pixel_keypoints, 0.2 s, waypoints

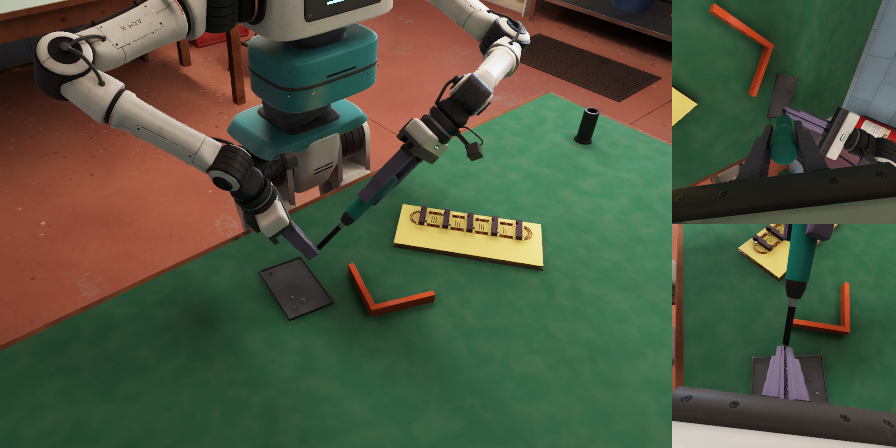R -52 52 1173, 47 56 68, 33 60 -73, 2. L 65 -53 1139, -68 69 26, -40 -5 -91, 35. Base. Camera 854, 1 -78 -63

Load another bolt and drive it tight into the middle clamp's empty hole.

R440484499472529501476543497 L576391501527458505535461497
